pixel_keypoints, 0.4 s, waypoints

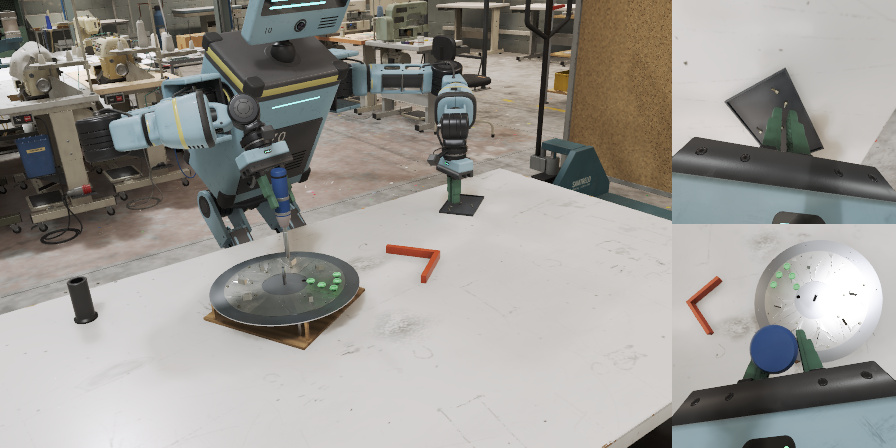R -117 -51 1297, 39 92 -2, -74 31 -60, 34. L 334 -74 1697, 6 92 39, -42 -33 85, 9. Base. Camera 645, -6 -92 -39

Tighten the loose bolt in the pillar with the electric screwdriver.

R425388498449462491442466507 L617400500612458502620463498 B500500500
